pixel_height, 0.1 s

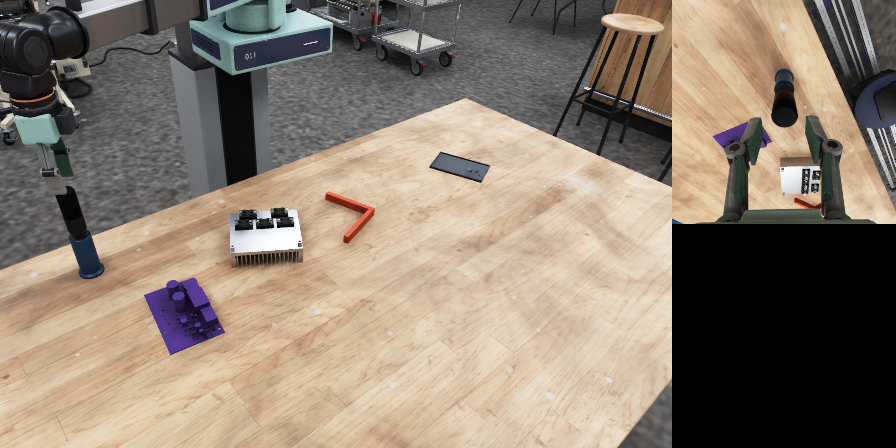R -464 499 755, 0 100 0, -17 0 99, 48. Base. Camera 723, 3 61 79, 100 -4 0

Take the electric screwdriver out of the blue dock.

R063190197500500498499 B500500500
